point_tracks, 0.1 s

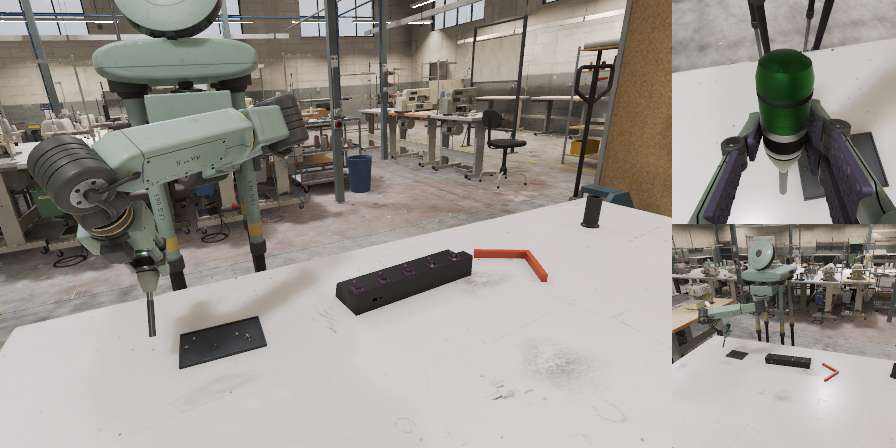R -322 66 649, -8 50 86, 98 -13 17, 37. Base. Camera 429, -6 -94 -34
0: (117.9, 227.2, 0.545)
1: (129.2, 263.8, 0.644)
2: (164.2, 259.1, 0.653)
base: (0.000, 0.000, 0.000)

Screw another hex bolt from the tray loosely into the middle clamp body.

0: (117.7, 226.6, 0.545)
1: (134.1, 262.6, 0.645)
2: (159.0, 259.2, 0.652)
base: (-0.001, 0.032, 0.002)
